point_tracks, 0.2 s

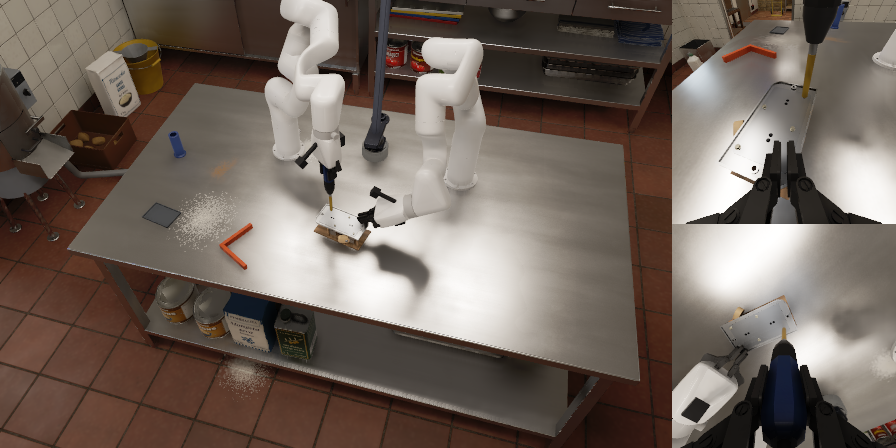R -24 -168 1668, 3 66 75, -58 -60 55, 32. L 97 -22 1753, -85 21 48, 18 -75 64, 6. Camera 2156, -4 -65 -76
0: (325.5, 138.8, 1.577)
1: (332.1, 173.4, 1.654)
2: (322.4, 164.2, 1.682)
10: (398.3, 208.1, 1.695)
11: (365.3, 213.3, 1.761)
12: (364.2, 219.3, 1.744)

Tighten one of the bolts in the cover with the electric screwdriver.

0: (325.5, 139.4, 1.579)
1: (329.4, 171.2, 1.664)
2: (325.5, 167.5, 1.675)
10: (398.3, 208.0, 1.696)
11: (365.5, 213.1, 1.763)
12: (364.2, 219.5, 1.745)
